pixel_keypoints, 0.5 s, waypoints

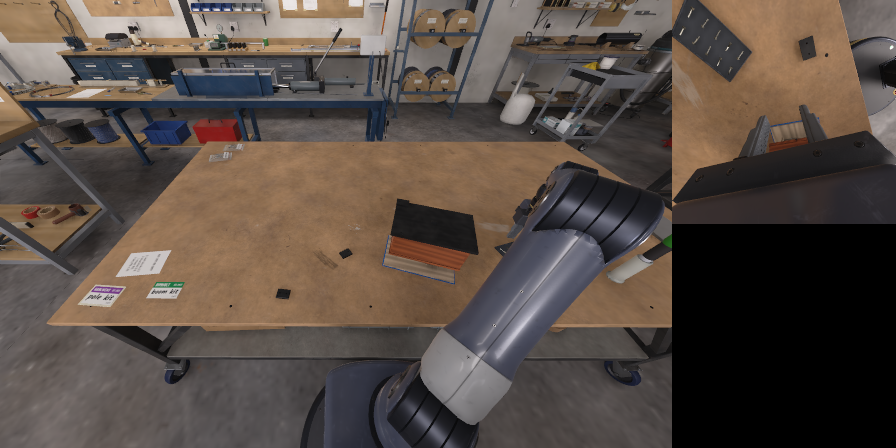R 545 53 682, -1 70 71, -22 69 -69, 45. Base. Head 0 45. Camera 698, 0 -70 -71

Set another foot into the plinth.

R712566544682584538690611540 B500500500
